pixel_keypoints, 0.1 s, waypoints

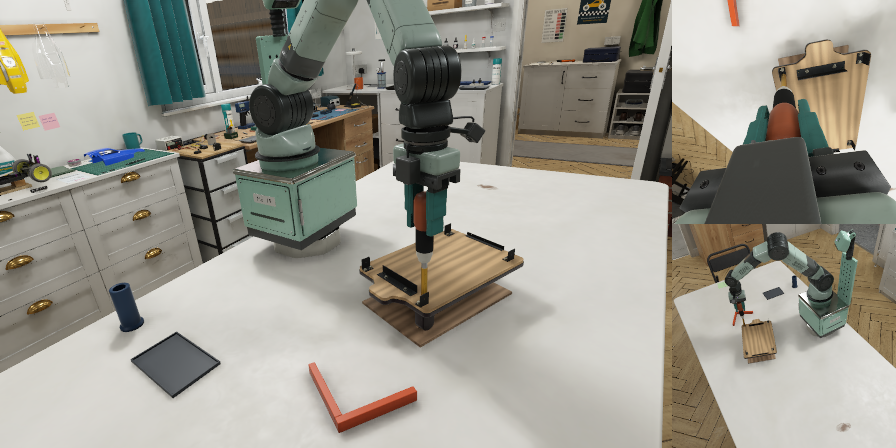R 142 -3 654, 8 91 41, -55 -30 78, 34. Camera 517, -8 -91 -41

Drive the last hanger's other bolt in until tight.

R588386499597502506577490494
